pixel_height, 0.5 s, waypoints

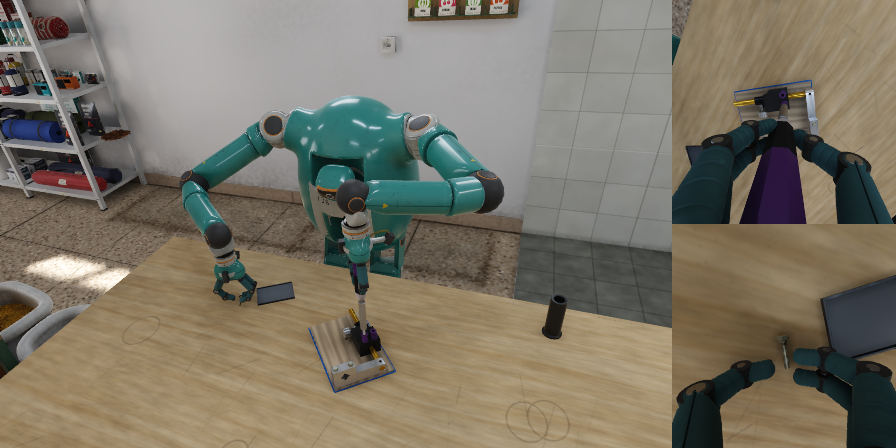R -374 890 1037, 4 100 0, 100 -4 -5, 17, tips 0 -17 130, 12 17 131, -12 16 131. L 1 674 809, 1 100 2, 12 2 -99, 16, tips 0 16 145, 12 -15 146, -12 -19 146. Base. Camera 906, -5 53 85, 100 9 0

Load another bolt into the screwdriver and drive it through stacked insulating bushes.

R238299016500500500501i500500500m500500500 L360282236500500500485t500471485i500524488m500524490
